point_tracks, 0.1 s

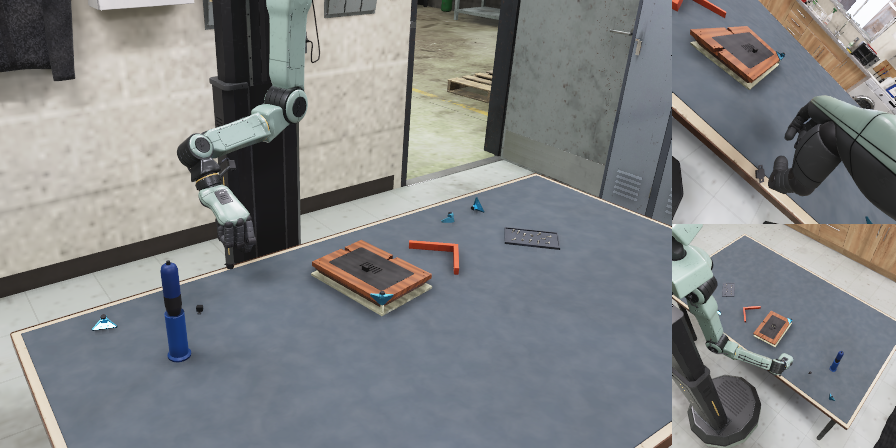R -251 63 1605, -2 91 42, 69 32 -64, 18, tips 22 30 129, 23 82 130, 8 52 88, -13 48 79. Base. Camera 836, 1 -90 -44
0: (232.3, 204.0, 1.555)
1: (229.9, 245.4, 1.618)
2: (239.0, 250.7, 1.593)
3: (0.022, 0.030, 0.129)
4: (0.023, 0.082, 0.130)
5: (0.008, 0.052, 0.088)
6: (-0.013, 0.048, 0.079)
base: (0.000, 0.000, 0.000)

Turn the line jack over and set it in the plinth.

0: (228.8, 203.6, 1.564)
1: (227.1, 246.1, 1.622)
2: (238.0, 250.1, 1.600)
3: (0.022, 0.029, 0.128)
4: (0.023, 0.083, 0.130)
5: (0.008, 0.052, 0.090)
6: (-0.013, 0.048, 0.080)
